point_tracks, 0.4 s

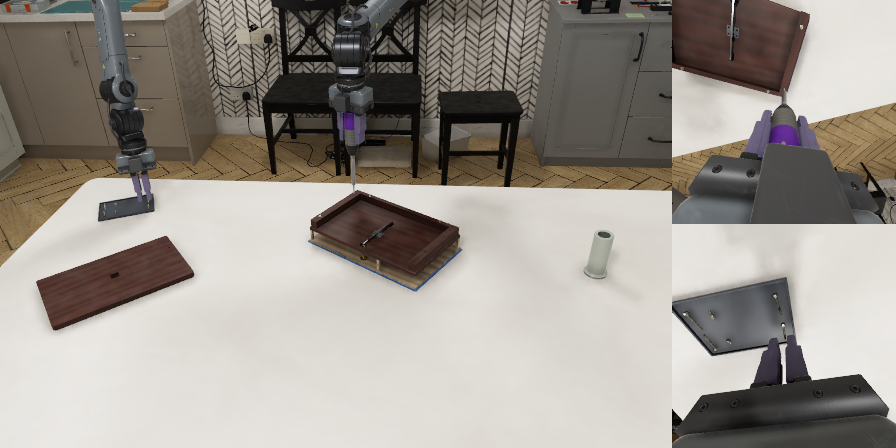R -522 -76 1589, 11 93 34, 96 -19 21, 12. L 39 -213 1410, 5 84 54, -81 -28 51, 35. Base. Camera 812, -5 -84 -54
0: (133.5, 152.0, 1.548)
1: (137.5, 196.0, 1.586)
2: (149.4, 193.9, 1.593)
10: (349.6, 87.0, 1.345)
11: (341.9, 132.6, 1.424)
12: (360.7, 137.3, 1.396)
base: (0.000, 0.000, 0.000)

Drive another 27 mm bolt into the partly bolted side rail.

0: (135.7, 156.1, 1.561)
1: (139.6, 199.6, 1.599)
2: (151.4, 197.5, 1.606)
10: (350.0, 88.3, 1.346)
11: (344.0, 134.2, 1.423)
12: (359.4, 138.1, 1.400)
